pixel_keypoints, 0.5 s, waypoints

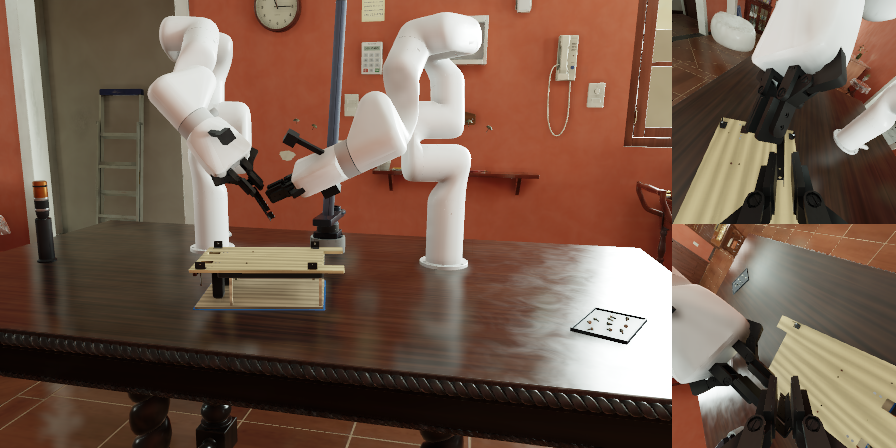R -178 -86 1149, 68 73 -2, -69 64 -34, 13. L -119 -72 1171, -88 37 28, 4 -53 84, 14. Camera 386, 1 -98 -19

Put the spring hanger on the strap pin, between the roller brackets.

R375374500419431499409443501 L483424508435451508433463508
